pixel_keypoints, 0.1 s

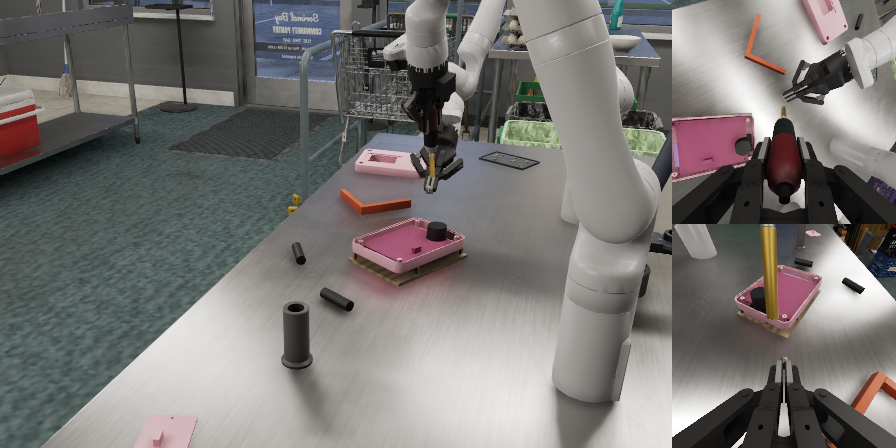R 216 -93 1484, -26 85 -46, -95 -13 30, 2. L 187 -211 1299, 15 64 75, 72 -59 36, 29. Camera 579, 0 -92 -39

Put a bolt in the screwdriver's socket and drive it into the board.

R603376500597438501590437499 L589281512599345510585360513
